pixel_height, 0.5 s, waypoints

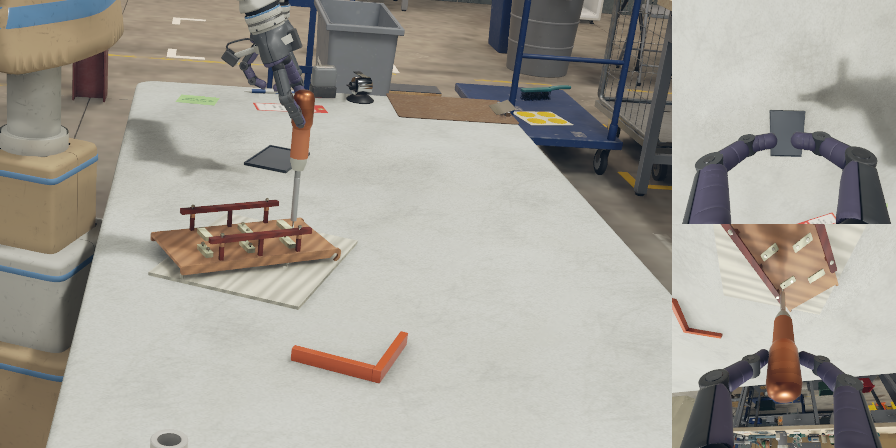R -11 480 1718, 43 90 -4, 13 -2 99, 29, tips 0 -23 145, 0 22 145. L -81 563 2168, 1 100 0, -97 1 26, 13, tips 0 15 130, 0 -15 131. Base. Camera 739, 3 36 93, 100 -9 0

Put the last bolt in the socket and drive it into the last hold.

R299123244500500500485t500522491i500468485 L268090177500500500501t500500500i500500500 B500500500
